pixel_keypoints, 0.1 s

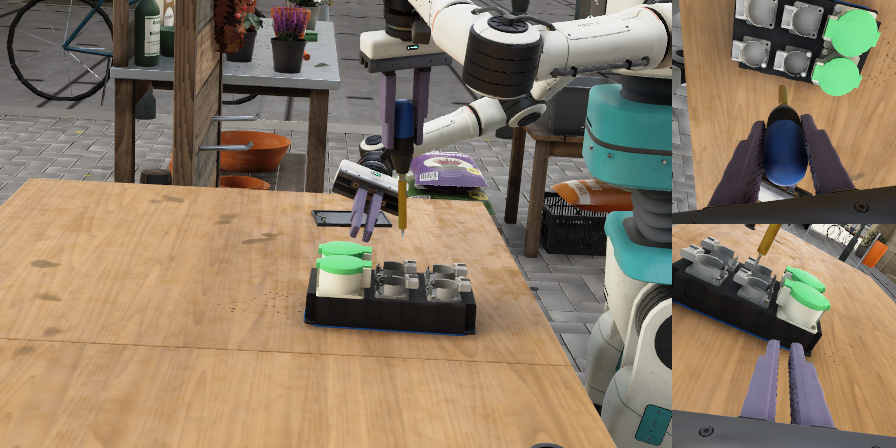R 44 11 1895, -13 54 -83, -93 -35 -8, 11. L 101 -132 1705, -1 88 48, -95 14 -28, 36. Base. Camera 1363, 6 -96 -27

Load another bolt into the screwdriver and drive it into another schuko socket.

R532444505532509508517497506 L580276477566393481595384479 B500500500
